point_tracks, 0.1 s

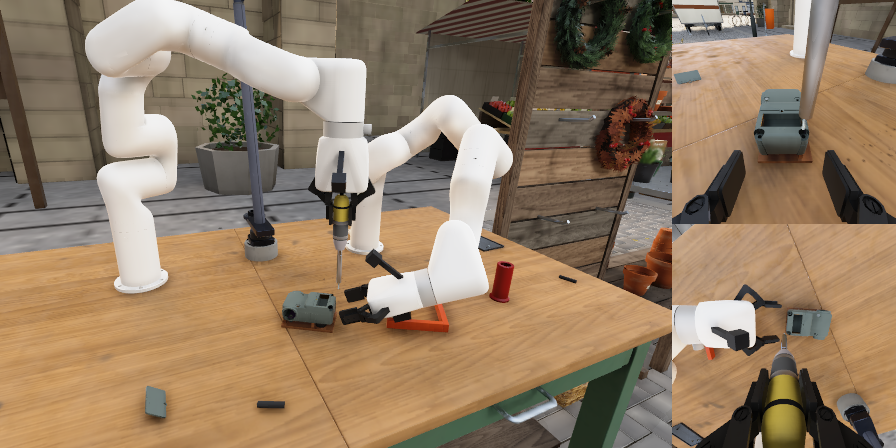R 10 -24 747, -2 94 34, -100 -5 6, 31. L 32 175 799, -93 27 24, 15 -33 93, 78. Camera 480, 3 -94 -33
0: (341.9, 151.1, 0.706)
1: (352.8, 211.5, 0.746)
2: (327.4, 210.3, 0.749)
10: (403.9, 291.6, 0.770)
11: (352.0, 292.9, 0.845)
12: (347.0, 317.1, 0.753)

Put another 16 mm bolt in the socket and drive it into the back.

0: (337.4, 155.7, 0.716)
1: (340.9, 214.9, 0.755)
2: (330.9, 214.2, 0.758)
10: (394.6, 292.3, 0.773)
11: (343.8, 294.1, 0.848)
12: (337.9, 318.3, 0.756)
